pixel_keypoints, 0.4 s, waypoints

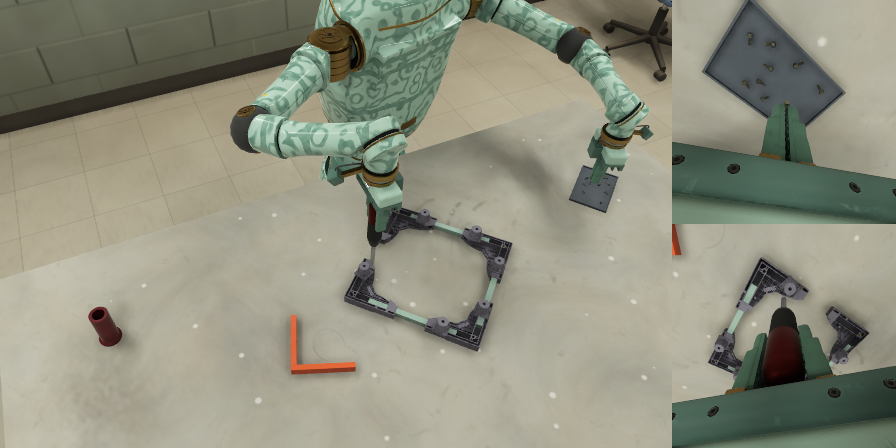R 82 -11 1162, 1 65 76, -37 -70 61, 32. L 671 -121 1476, 0 66 75, -2 75 -66, 2. Base. Camera 1086, 0 -66 -75

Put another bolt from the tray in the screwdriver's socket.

R542427500541495508537485491 L776373496759429498758423495 B500500500
